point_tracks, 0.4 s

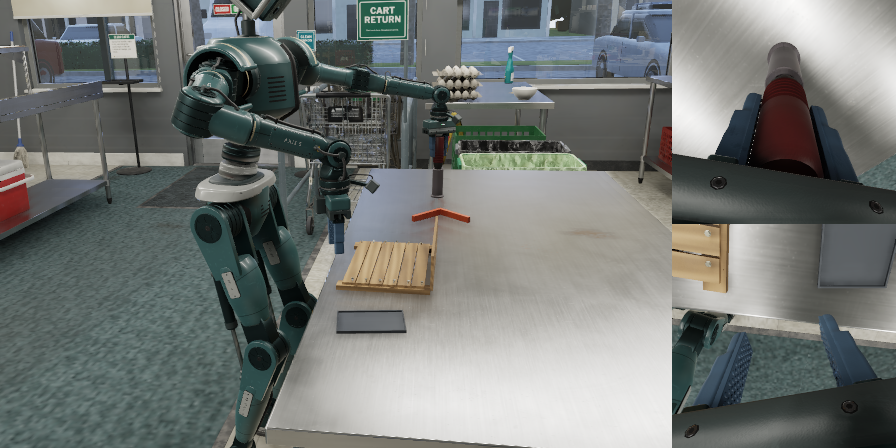R 0 44 1387, 3 95 32, 20 31 -93, 56. L 369 -256 2224, 2 95 32, -92 14 -36, 37. Base. Camera 631, -2 -95 -32
0: (333.8, 191.0, 1.349)
1: (331.8, 236.9, 1.422)
2: (338.7, 248.2, 1.352)
10: (438.5, 118.7, 2.186)
11: (430.4, 152.8, 2.214)
12: (444.1, 151.3, 2.235)
base: (0.000, 0.000, 0.000)

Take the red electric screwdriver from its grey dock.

0: (333.5, 191.0, 1.349)
1: (331.6, 236.9, 1.422)
2: (338.5, 248.2, 1.352)
10: (438.9, 99.5, 2.165)
11: (435.5, 133.8, 2.199)
12: (440.3, 133.2, 2.206)
